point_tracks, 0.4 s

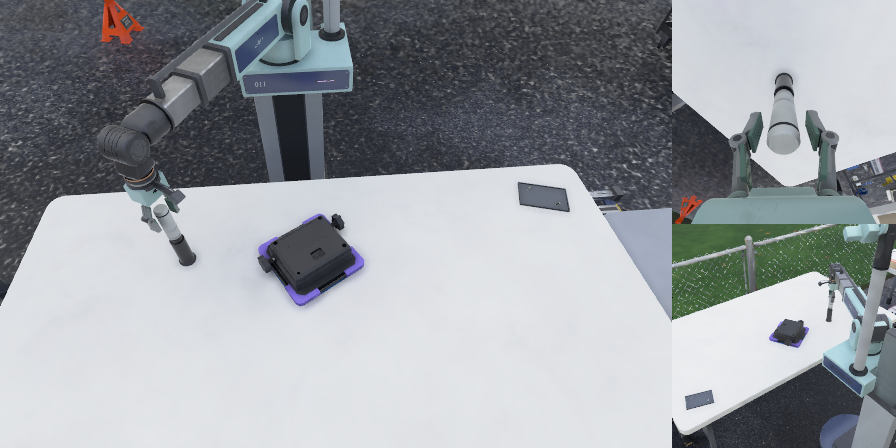R -420 -17 970, 1 61 79, -43 72 -55, 56. Base. Camera 949, 0 -61 -79
0: (144.3, 182.1, 0.875)
1: (173.4, 205.4, 0.991)
2: (152.9, 227.2, 0.949)
base: (0.000, 0.000, 0.000)

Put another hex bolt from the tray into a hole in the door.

0: (140.4, 175.1, 0.858)
1: (170.5, 199.7, 0.974)
2: (149.5, 221.7, 0.932)
